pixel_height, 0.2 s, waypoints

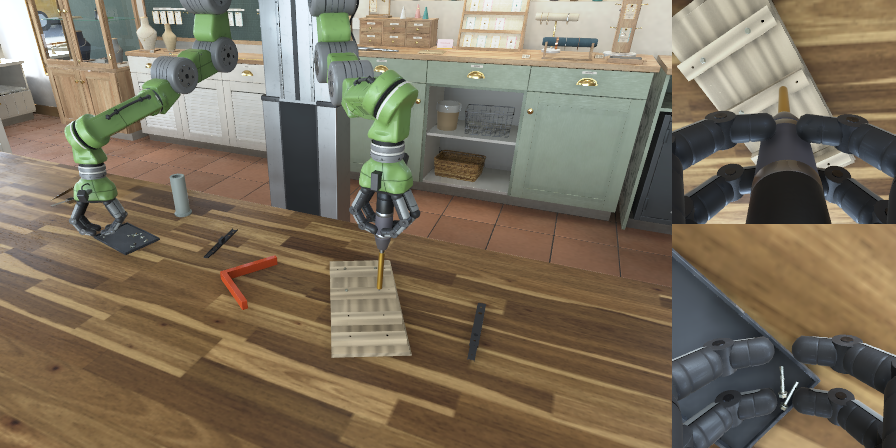R -602 570 1070, -4 99 -14, -99 -6 -13, 10, tips 18 -13 131, 18 13 131, -18 13 130, -18 -13 130. L 84 435 810, -2 100 -1, 86 1 -51, 11, tips 19 14 129, 18 -13 129, -18 -11 130, -18 11 130. Base. Camera 589, -1 46 89, 100 1 0

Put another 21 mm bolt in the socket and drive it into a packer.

R102237008496499504500t500500500i500501499m500501500r500501500 L381234147501500500489t500494498i500510495m500510495r500490494 B500500500
